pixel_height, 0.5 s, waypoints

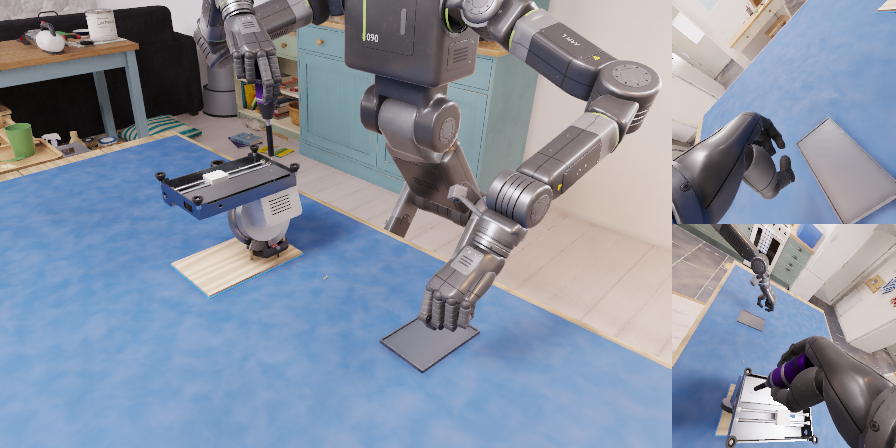R -129 280 997, 5 100 1, 43 -1 -90, 28, tips 16 27 125, 23 70 125, 7 69 125, -10 43 56, -22 42 51. L 171 546 659, 1 100 -1, 83 0 56, 4, tips 17 -33 106, 18 -60 108, 7 -43 74, -10 -40 66, -22 -40 59. Base. Camera 621, 0 49 87, 100 0 0

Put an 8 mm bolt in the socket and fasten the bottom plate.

R264095336500500500485t503533487i499484496m499484494r500500500l500500500 L445325074501500500499t500500500i500500500m500500500r500500500l500500500 B500500500
